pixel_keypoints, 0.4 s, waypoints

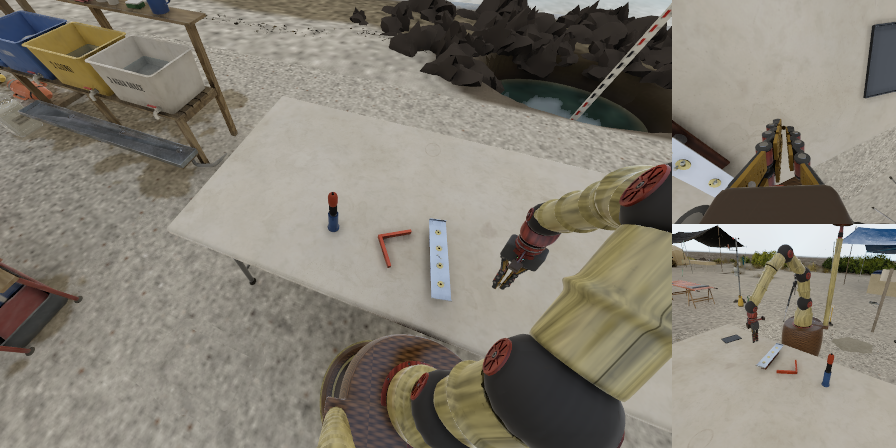R 524 186 805, 4 71 70, 73 46 -51, 6. Base. Camera 870, 0 -53 -85

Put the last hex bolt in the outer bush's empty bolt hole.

R643554475625577491628584496
